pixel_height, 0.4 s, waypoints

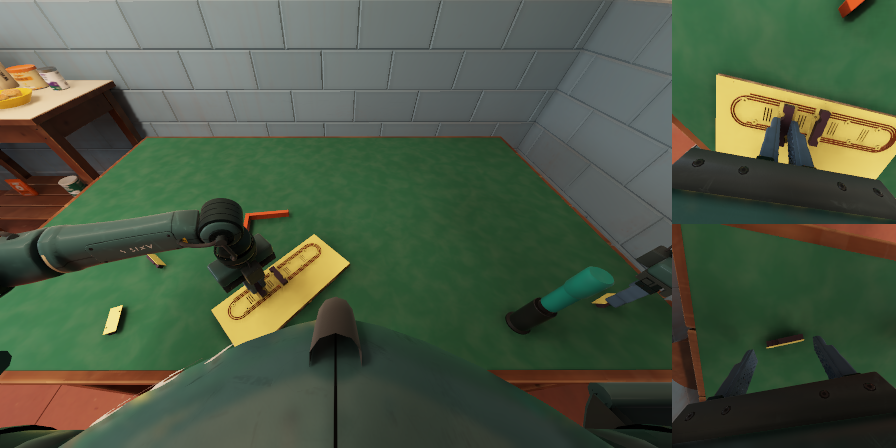R 636 463 215, 0 100 0, -92 0 -38, 78. L -180 470 238, 0 100 -1, 70 0 72, 12. Base. Head 0 48. Camera 516, 0 74 67, 100 0 0

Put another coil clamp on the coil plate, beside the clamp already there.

R624294045500500500500 L256284046500500500488 E499500
